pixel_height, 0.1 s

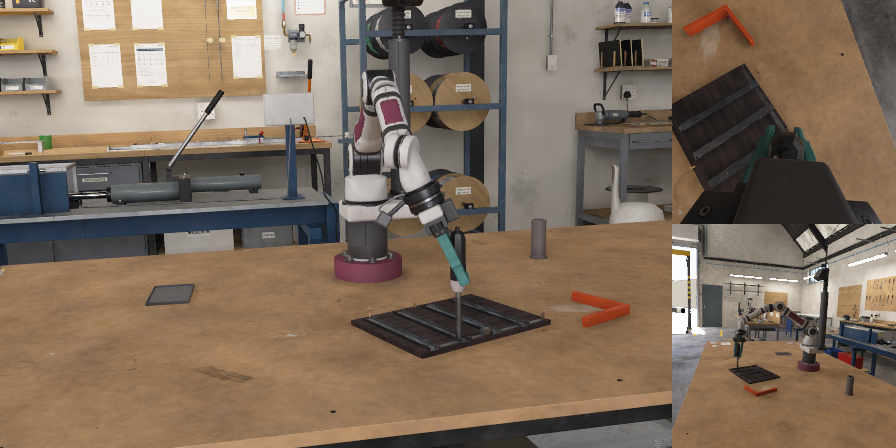R 213 321 1218, 42 91 -6, -13 0 -99, 27. Camera 447, -1 18 98, 100 3 0

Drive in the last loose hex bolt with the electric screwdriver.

R461276123500500500473
